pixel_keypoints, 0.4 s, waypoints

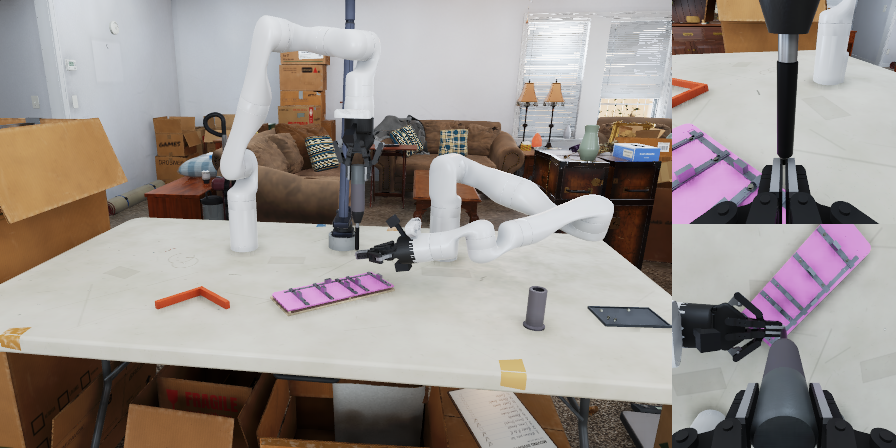R 58 -138 1280, 0 96 28, -95 -9 28, 37. L 79 82 1334, -89 13 43, 39 -27 88, 2. Camera 542, 0 -96 -28

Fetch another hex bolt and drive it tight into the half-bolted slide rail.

R522350500525420505517419495 L570537500528542497526544503
